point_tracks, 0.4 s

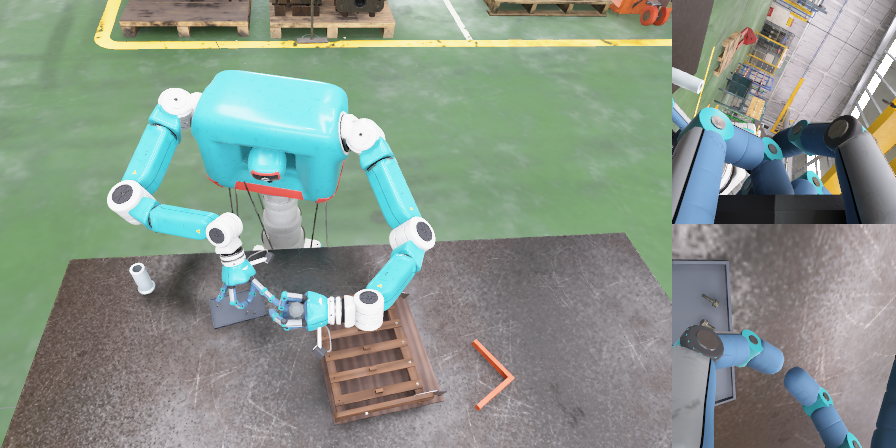R -231 209 1143, 19 91 36, -39 41 -83, 6, tips 0 -10 112, 94 0 110, 0 10 112, -92 0 112. L -143 192 955, -100 2 -2, 2 50 -86, 0, tips 0 0 114, 6 0 77, 0 -10 76, -8 0 76. Base. Camera 1105, 4 -65 -76
0: (234.1, 262.5, 1.099)
1: (249.4, 300.1, 1.153)
2: (243.8, 305.8, 1.132)
3: (0.000, -0.010, 0.112)
4: (0.094, 0.000, 0.110)
5: (0.000, 0.010, 0.112)
6: (-0.092, 0.000, 0.112)
10: (324.6, 309.8, 0.957)
11: (269.1, 314.2, 0.946)
12: (270.1, 308.0, 0.964)
13: (0.000, 0.000, 0.114)
14: (0.006, 0.000, 0.077)
15: (0.000, -0.010, 0.076)
16: (-0.008, 0.000, 0.076)
base: (0.000, 0.000, 0.000)

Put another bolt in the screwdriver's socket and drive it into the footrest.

0: (232.9, 269.9, 1.103)
1: (244.7, 301.7, 1.178)
2: (245.5, 308.1, 1.156)
3: (0.000, -0.009, 0.112)
4: (0.096, 0.000, 0.108)
6: (-0.096, 0.000, 0.108)
10: (347.1, 305.5, 0.999)
11: (295.2, 296.7, 1.001)
12: (297.1, 293.9, 1.020)
13: (0.002, -0.001, 0.113)
14: (0.021, -0.002, 0.018)
15: (0.004, -0.022, 0.017)
16: (-0.022, -0.004, 0.017)
